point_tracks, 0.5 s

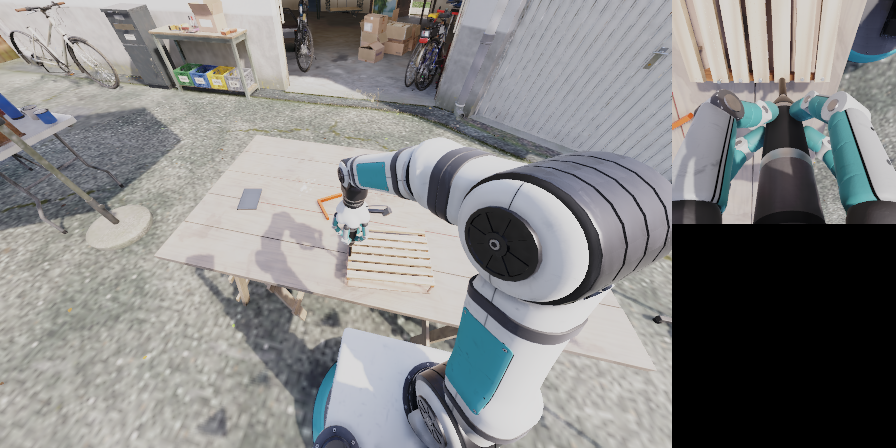R 50 33 738, 1 64 77, -86 40 -31, 29, tips 0 -22 145, 22 -7 145, 13 18 145, -13 18 144, -21 -6 145. Base. Head 13 51. Camera 1577, 0 -63 -78
0: (351.9, 208.0, 0.645)
1: (356.5, 230.1, 0.745)
2: (344.0, 236.1, 0.730)
3: (0.000, -0.022, 0.145)
4: (0.022, -0.007, 0.145)
5: (0.013, 0.018, 0.145)
6: (-0.013, 0.018, 0.144)
7: (-0.021, -0.006, 0.145)
base: (0.000, 0.000, 0.000)
head: (0.224, 0.893)

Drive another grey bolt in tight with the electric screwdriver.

0: (351.5, 206.9, 0.647)
1: (354.2, 230.2, 0.744)
2: (345.7, 234.3, 0.734)
3: (0.003, 0.005, 0.127)
4: (-0.015, 0.009, 0.114)
5: (-0.007, -0.017, 0.112)
6: (0.010, -0.011, 0.117)
7: (0.009, 0.003, 0.123)
